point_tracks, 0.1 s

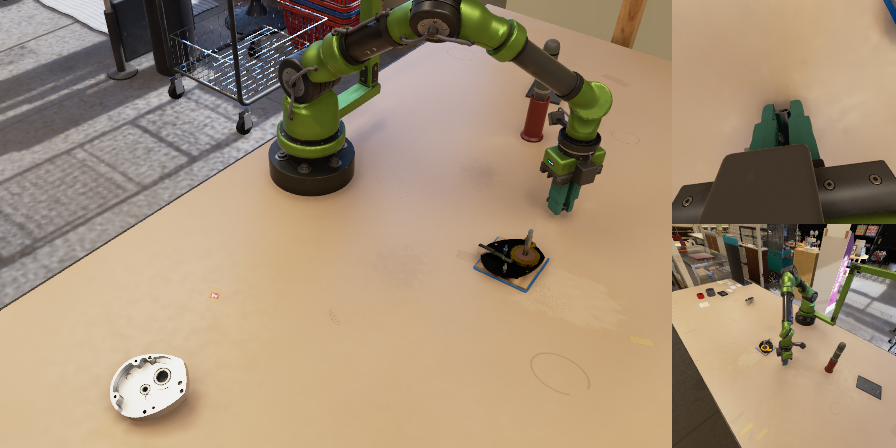R 412 -36 1269, 0 75 66, -93 24 -27, 14. Camera 841, 0 -75 -66
0: (575.0, 149.5, 1.190)
1: (567.7, 201.0, 1.274)
2: (551.9, 205.3, 1.265)

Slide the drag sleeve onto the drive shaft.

0: (574.5, 151.6, 1.193)
1: (564.1, 203.8, 1.275)
2: (554.9, 206.2, 1.270)
